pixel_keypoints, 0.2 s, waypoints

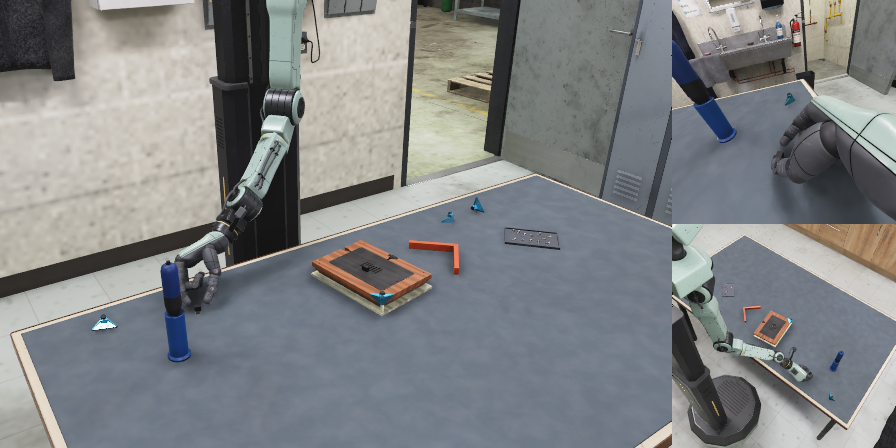R -319 170 1476, 11 94 -32, -99 6 -16, 13, tips 20 34 148, 20 79 150, 8 52 90, -13 48 79. Base. Camera 836, 1 -90 -44

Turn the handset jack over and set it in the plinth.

R359538500370611500353614500t499500500i500499500m500500500r500500500 B500500500
